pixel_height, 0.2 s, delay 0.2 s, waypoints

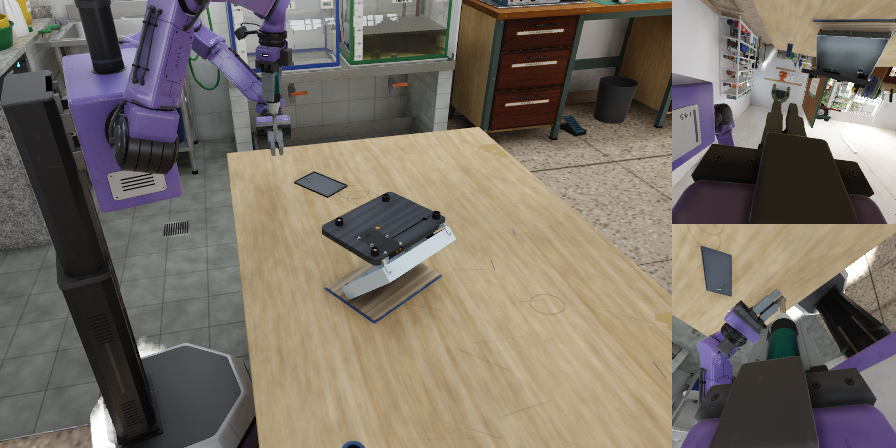R -167 449 1290, -9 100 2, -26 0 -97, 35. L -166 606 1301, 18 22 -96, 98 0 18, 10. Base. Camera 827, -1 55 84, 100 1 0

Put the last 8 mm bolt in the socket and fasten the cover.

R281098378501488499465 L275147211501500500503 B500500500
